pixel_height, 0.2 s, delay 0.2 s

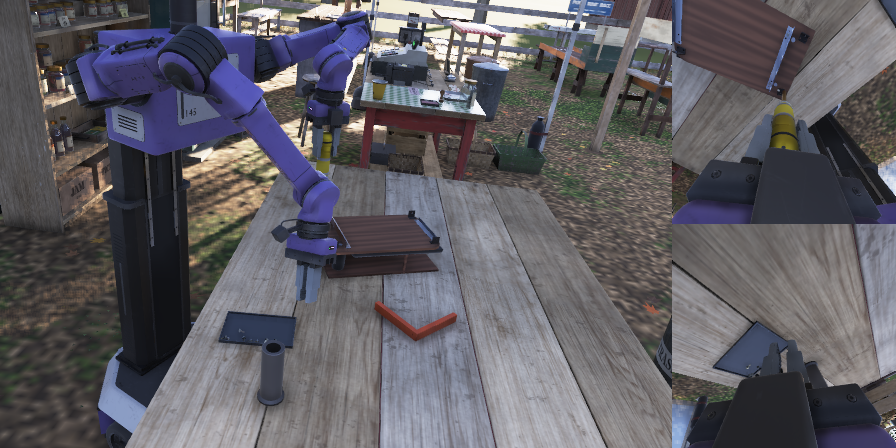R 0 602 869, -1 94 -33, 83 -18 -53, 13. L 12 409 1223, 0 100 -1, -88 -1 -47, 34. Base. Camera 685, 4 45 89, 100 -10 0

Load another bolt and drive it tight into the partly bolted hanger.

R275311057490484526499 L323149277500500500467 B500500500
